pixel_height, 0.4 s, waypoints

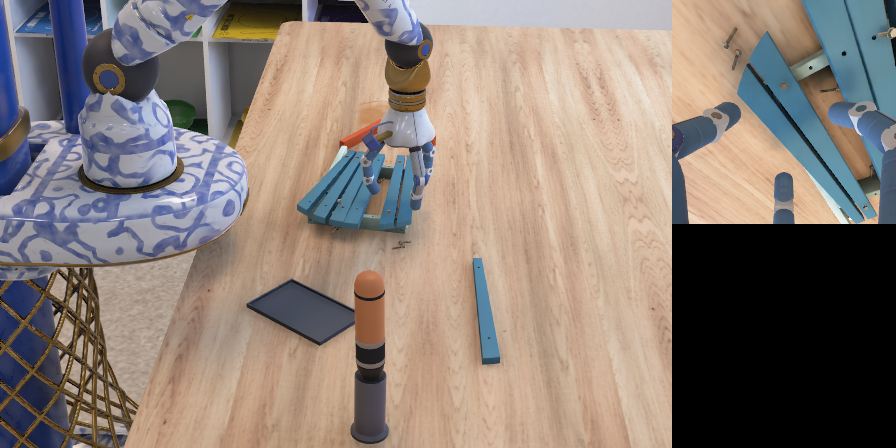R 113 841 1651, 0 100 0, -32 0 95, 80, tips 0 -48 147, 42 24 147, -41 24 146. Base. Camera 903, 0 48 88, 100 0 0

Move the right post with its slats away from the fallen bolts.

R398173082500558501501t500500500i500500500m499500500 B500500500
